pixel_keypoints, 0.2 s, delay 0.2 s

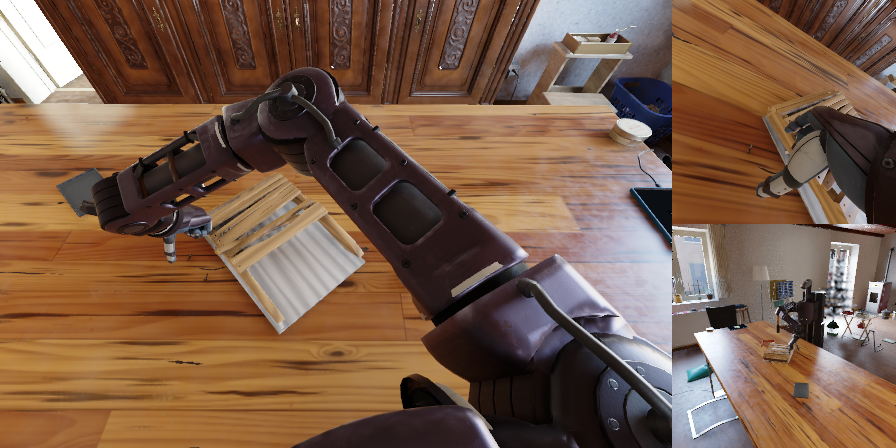R -288 34 569, -20 70 68, 28 -63 73, 52, tips 13 -5 104, 13 84 105, 5 36 63, -8 34 55, -18 33 50. Base. Head -24 53. Camera 556, 0 -60 -80

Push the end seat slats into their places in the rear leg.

R340451505337544501363503508t500500500i499501500m500500500r500500500l500500500 B500500500
